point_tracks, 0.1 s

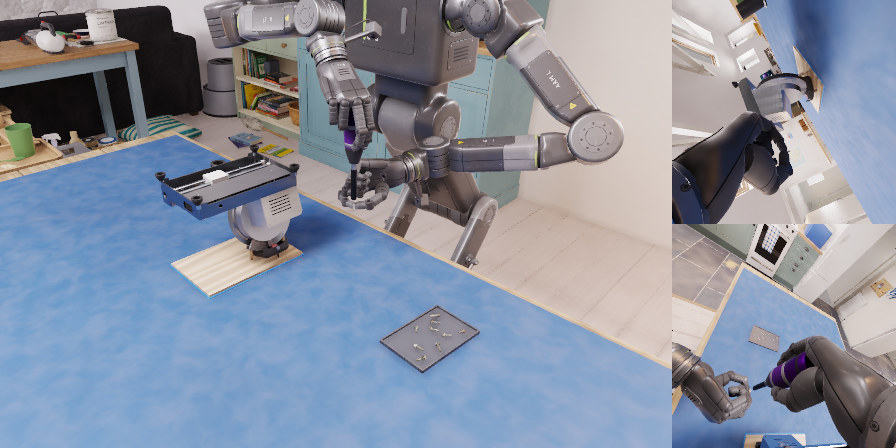R 32 -156 996, 2 87 49, 42 44 -79, 29, tips 15 27 124, 24 71 125, 6 71 125, -10 43 56, -22 42 51. L 33 -33 1064, -42 61 -67, 90 21 -37, 0, tips 18 -41 106, 19 -53 108, 7 -44 67, -10 -42 60, -21 -40 54. Base. Camera 621, 0 -87 -49
0: (352.4, 71.4, 0.937)
1: (346.5, 133.6, 1.015)
2: (358.5, 141.9, 0.977)
3: (0.015, 0.027, 0.124)
4: (0.024, 0.071, 0.125)
5: (0.006, 0.071, 0.125)
6: (-0.010, 0.043, 0.056)
7: (-0.022, 0.042, 0.051)
10: (374.7, 172.4, 1.144)
11: (356.5, 207.2, 1.060)
12: (347.2, 205.1, 1.067)
13: (0.018, -0.041, 0.106)
14: (0.019, -0.053, 0.108)
15: (0.007, -0.044, 0.067)
16: (-0.010, -0.042, 0.060)
17: (-0.021, -0.040, 0.054)
base: (0.000, 0.000, 0.000)

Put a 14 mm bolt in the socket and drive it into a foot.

0: (352.3, 71.2, 0.940)
1: (347.5, 134.6, 1.012)
2: (357.2, 140.1, 0.986)
3: (0.018, 0.058, 0.112)
4: (0.022, 0.055, 0.120)
5: (0.006, 0.056, 0.120)
6: (-0.010, 0.042, 0.056)
10: (374.7, 172.4, 1.144)
11: (356.5, 207.1, 1.060)
12: (347.1, 205.1, 1.068)
13: (0.018, -0.044, 0.105)
14: (0.020, -0.050, 0.106)
